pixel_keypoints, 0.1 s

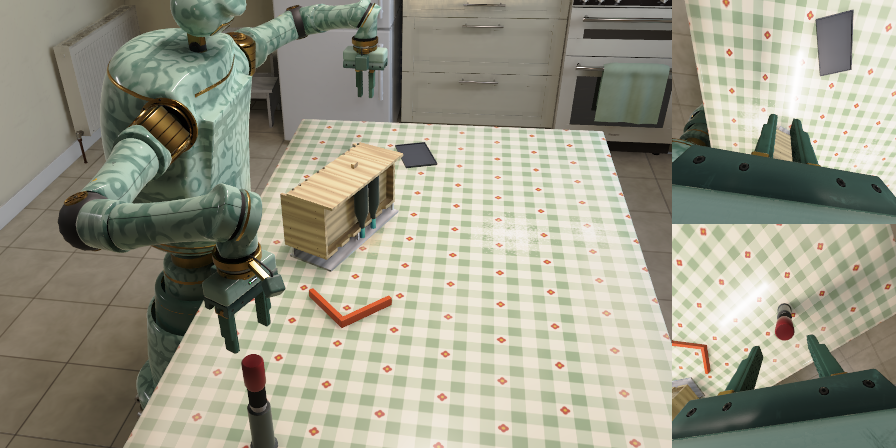R -134 163 1056, 4 84 54, -57 46 -68, 62. L 81 -358 1879, 4 84 53, 96 12 -26, 20. Base. Camera 1723, -4 -84 -54

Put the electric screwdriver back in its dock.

R403559497429631498394676498 L528239500
